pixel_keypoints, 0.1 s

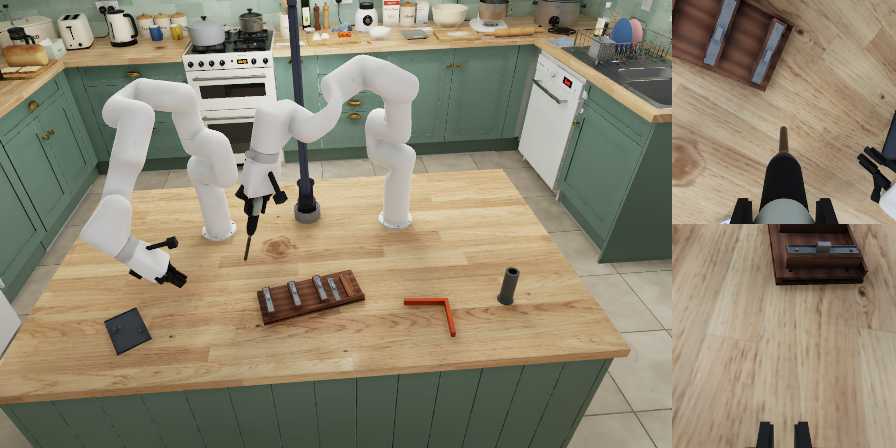R -466 159 1343, 69 55 46, 17 50 -85, 11. L -220 -50 1252, -23 81 54, -72 23 -65, 34. Camera 1028, -3 -80 -60

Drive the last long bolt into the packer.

R291551476322585484323594484 L442415505436474516442470497
